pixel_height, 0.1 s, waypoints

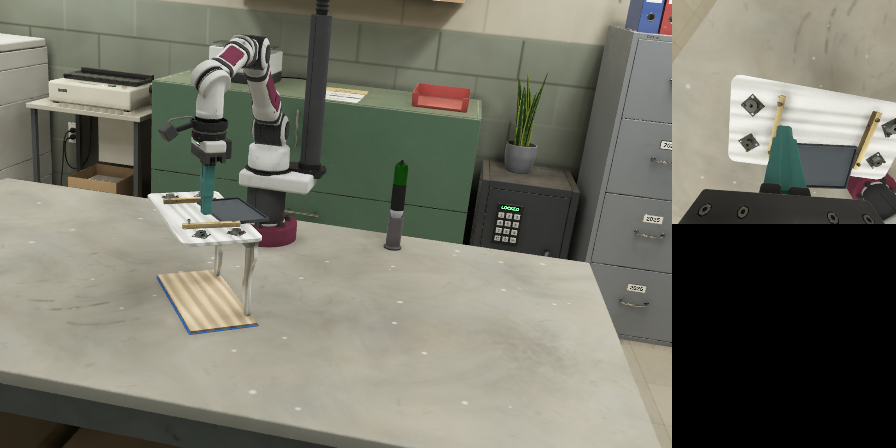R -210 442 1346, 0 100 2, -50 -2 87, 0. Camera 669, 3 32 95, 100 -9 0

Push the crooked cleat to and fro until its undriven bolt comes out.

R192213226498487500501
